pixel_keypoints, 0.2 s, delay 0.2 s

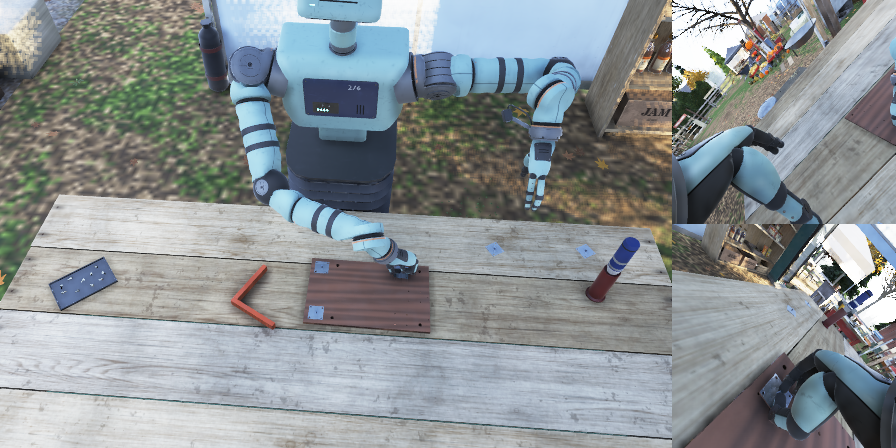R 172 129 1359, 0 63 77, 100 -3 2, 0, tips 15 31 90, 16 45 91, 5 37 59. L 422 -77 1152, 0 64 77, 9 -77 63, 81, tips 13 10 103, 18 -89 104, 3 -89 105. Base. Camera 1905, 0 -64 -77

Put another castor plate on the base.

R569532504562574504568573504t500501499i500499500m500500500 L705386500
